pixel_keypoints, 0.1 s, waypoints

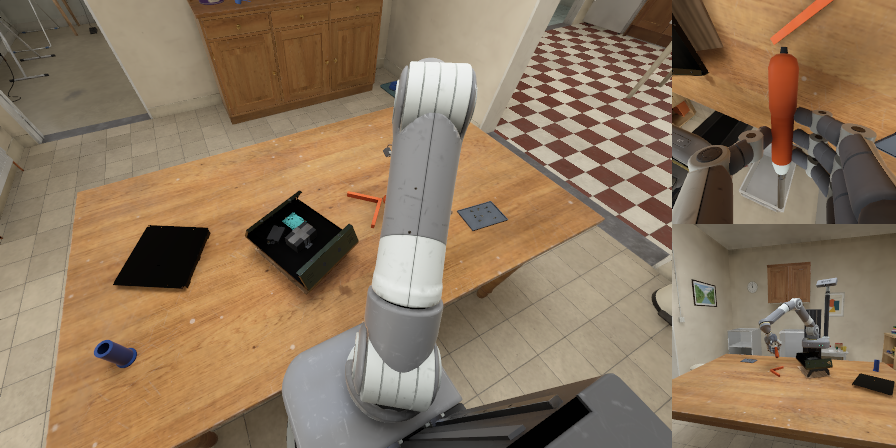R 225 -72 840, 4 94 35, 78 -25 58, 23, tips 0 -26 175, 30 20 178, 0 20 178, -30 21 177. Base. Camera 774, 0 -62 -79

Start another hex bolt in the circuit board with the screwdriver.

R584405502573465512578462507t500523491i500487495m500486495r500488496 B500500500
